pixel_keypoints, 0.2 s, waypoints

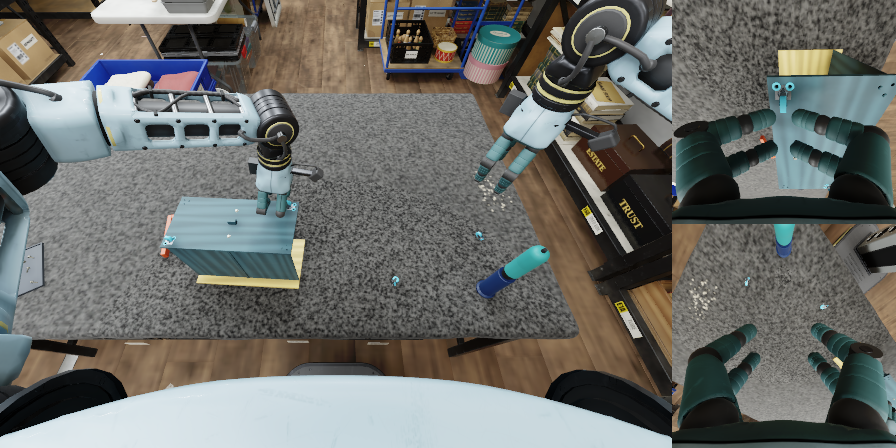R 290 -95 471, 0 53 85, -71 60 -37, 56, tips 18 -36 131, 19 36 131, -19 36 131, -19 -36 131. L -132 -49 604, -15 51 85, -8 85 -53, 13, tips 19 14 109, 19 -15 109, -19 -14 109, -19 14 109. Base. Head 0 58. Camera 1449, 0 -53 -85

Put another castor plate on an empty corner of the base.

R709326501674400503653436498t500500500i500500500m500500500r500500500 L436403468437468476439453471t500499500i500500500m500500500r500500500 B500500500
